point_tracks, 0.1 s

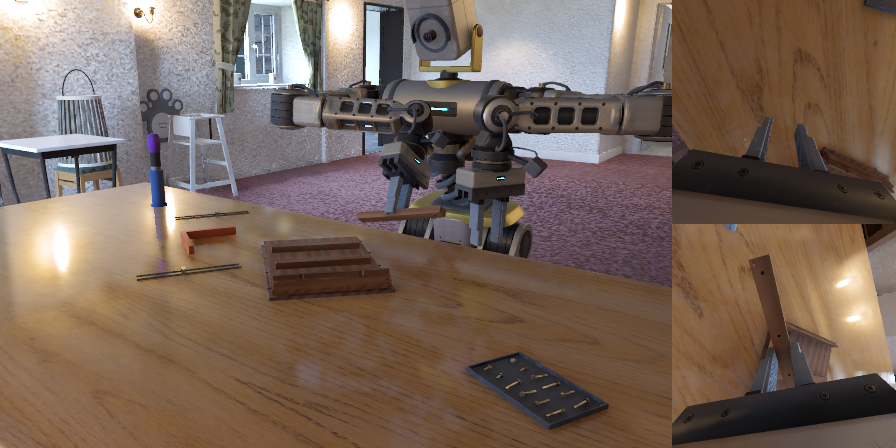R 114 -25 1095, -25 91 -34, -62 -42 -66, 19. L 260 22 989, 0 97 26, -91 11 -40, 32. Base. Camera 1151, 0 -97 -26
0: (407.4, 155.7, 1.136)
1: (400.0, 214.5, 1.108)
2: (388.7, 205.6, 1.082)
10: (490.6, 166.9, 0.957)
11: (473.3, 237.6, 0.978)
12: (497.4, 234.1, 0.999)
base: (0.000, 0.000, 0.000)

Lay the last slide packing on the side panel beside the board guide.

0: (397.4, 157.3, 1.125)
1: (389.6, 216.1, 1.098)
2: (381.4, 212.6, 1.088)
10: (492.3, 168.0, 0.957)
11: (475.0, 238.6, 0.978)
12: (499.8, 235.3, 0.998)
